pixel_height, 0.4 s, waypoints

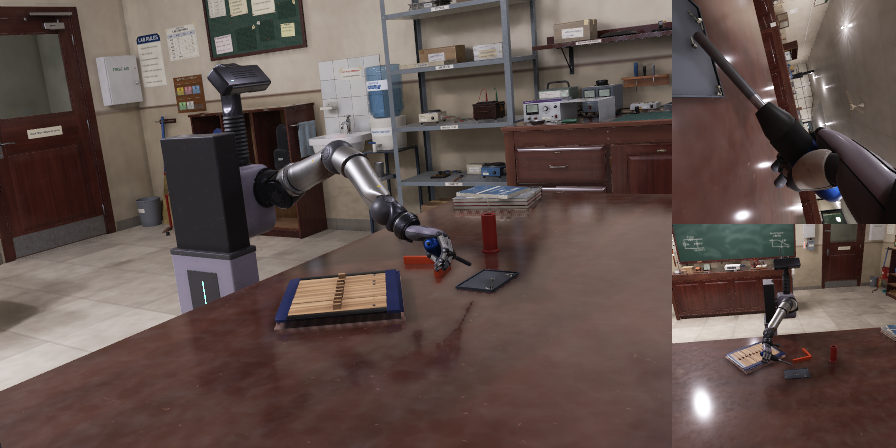R 187 441 1526, 10 84 -54, 85 -35 -39, 0, tips 12 50 97, 18 40 99, 4 30 99, -9 38 95. Base. Camera 526, -2 20 98, 99 11 0

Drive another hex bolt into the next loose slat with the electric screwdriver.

R452291030515516486500t509512494i500499500m500497499r500500500 B500500500
